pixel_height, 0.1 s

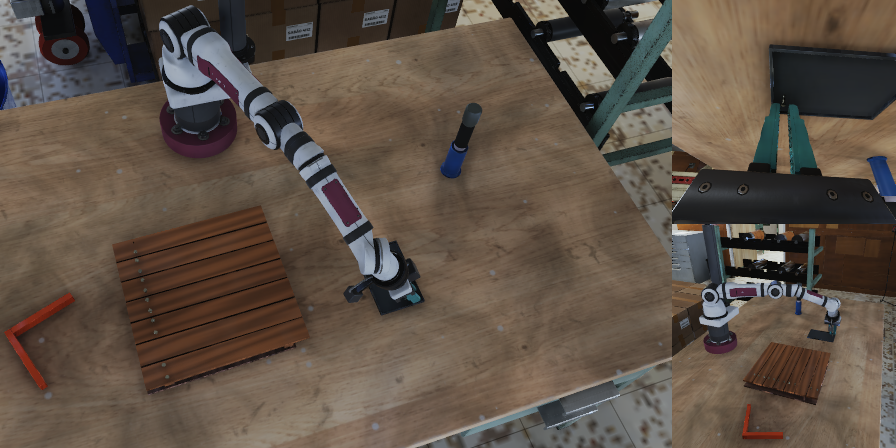R 253 1188 578, 44 88 15, -32 0 95, 10. Camera 1210, 7 85 52, 100 -8 0

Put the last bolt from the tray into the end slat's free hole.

R411291020
